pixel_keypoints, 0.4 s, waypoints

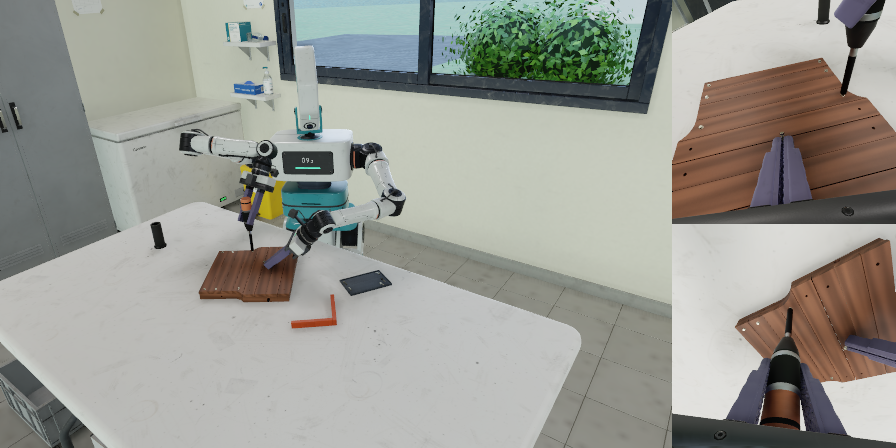R -318 -15 1692, -29 96 -1, 79 24 -57, 36. L -229 136 1639, -74 55 39, 14 -44 89, 2. Base. Camera 875, -4 -90 -44

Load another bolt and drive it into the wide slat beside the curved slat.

R418423479407473470411474484 L457527498434552501431559496 B500500500
